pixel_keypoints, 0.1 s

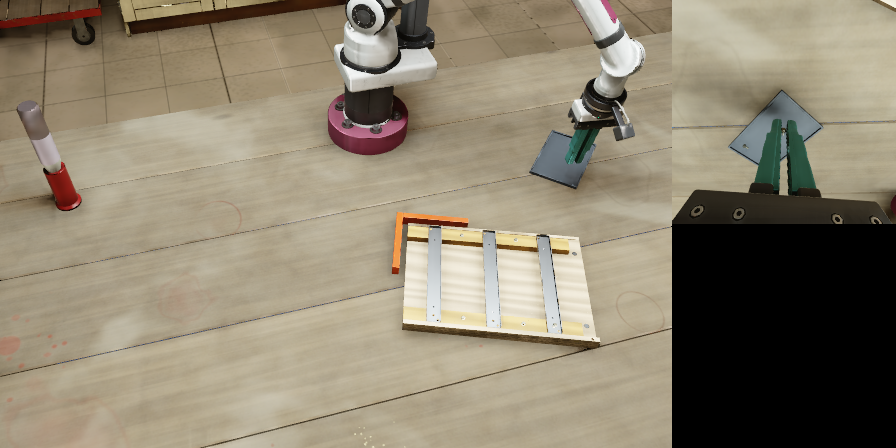R 461 -130 1264, -2 58 82, -99 10 -10, 6. Camera 1668, 0 -67 -74

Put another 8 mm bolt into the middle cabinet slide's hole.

R753337493736401495725400497
